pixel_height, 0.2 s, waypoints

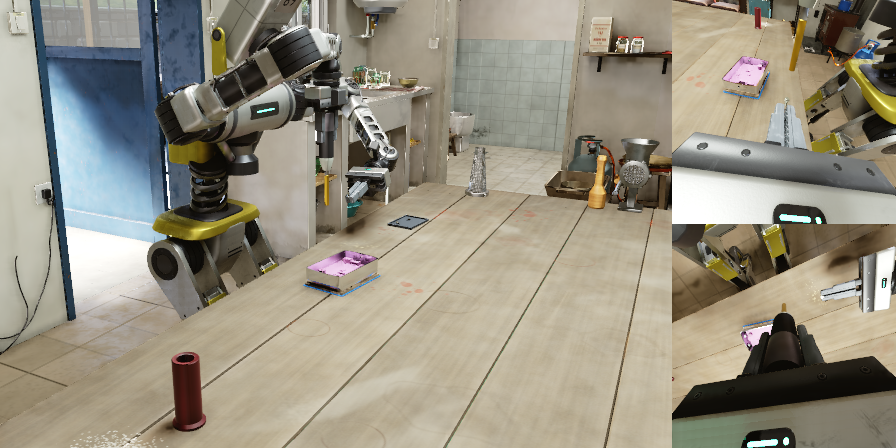R -20 250 1569, 0 100 1, 59 -1 81, 36. L 44 424 1659, -48 34 -81, -84 7 53, 2. Base. Camera 553, 0 29 96, 100 -1 0

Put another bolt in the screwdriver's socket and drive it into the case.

R326135304500500500490 L342207108485495513503
